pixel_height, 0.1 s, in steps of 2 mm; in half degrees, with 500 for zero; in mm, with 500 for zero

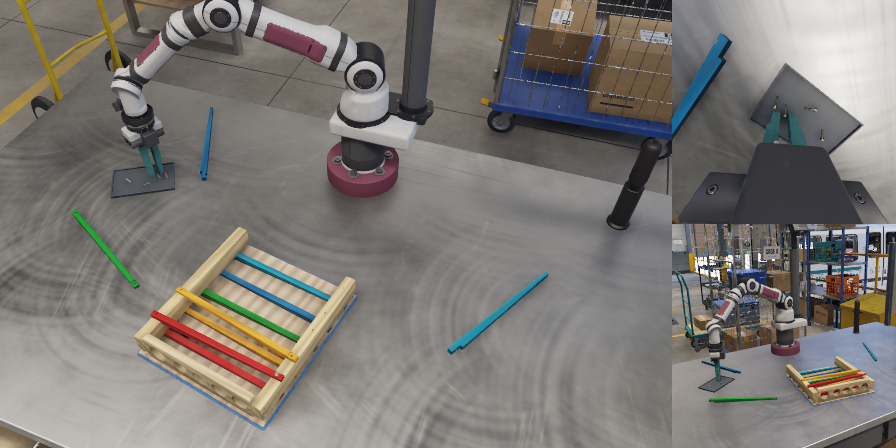R -455 965 1091, 0 100 0, -75 0 -66, 11. Camera 1741, -2 73 68, 100 2 0

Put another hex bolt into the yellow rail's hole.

R155169388500500500489
